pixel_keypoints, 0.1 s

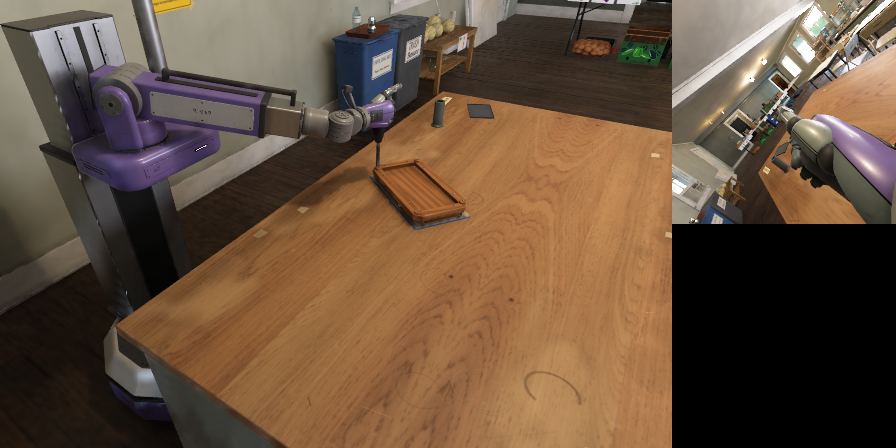R 136 -375 1322, 7 -55 83, 100 4 -6, 0, tips 63 96 80, 22 33 71, 5 32 73, -11 32 74, -28 43 76. Base. Camera 698, -2 -82 -58

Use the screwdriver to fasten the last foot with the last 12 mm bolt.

R545333501541313501547313501t501499500i500500495m500501493r500500495l500499499 B500500500
